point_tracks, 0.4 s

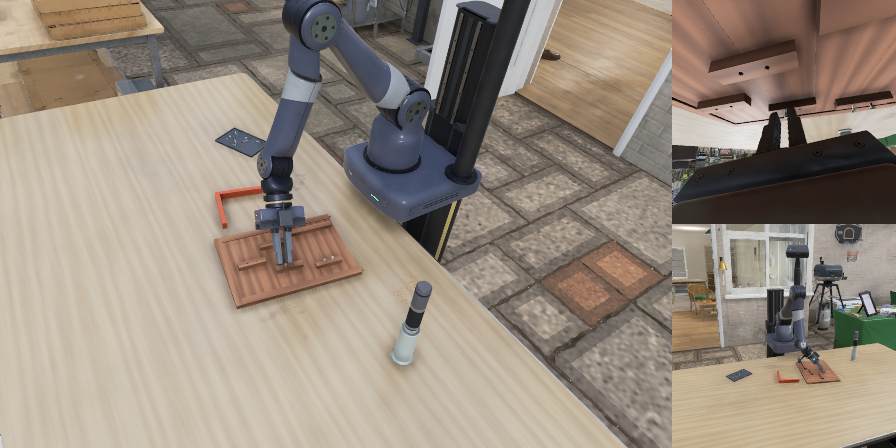R -125 81 1142, 9 100 4, 90 -10 42, 13. Base. Camera 1641, 8 -73 -68
0: (278.1, 206.9, 1.137)
1: (276.3, 257.9, 1.135)
2: (289.2, 256.1, 1.149)
base: (0.000, 0.000, 0.000)

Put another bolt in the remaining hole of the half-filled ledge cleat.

0: (278.1, 199.5, 1.132)
1: (275.7, 250.5, 1.133)
2: (288.9, 249.0, 1.145)
